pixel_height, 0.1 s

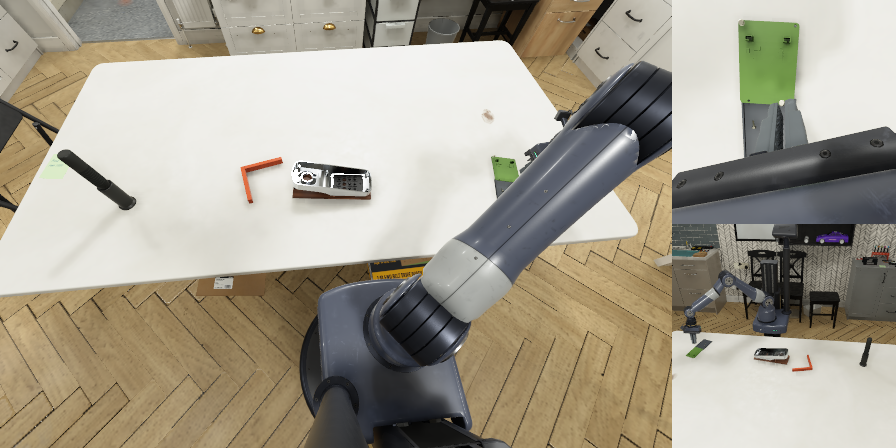R 558 615 501, -2 98 21, 98 -2 18, 6. Base. Camera 676, 0 88 47, 100 0 0

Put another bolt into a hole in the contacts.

R525172053496500500499 B500500500
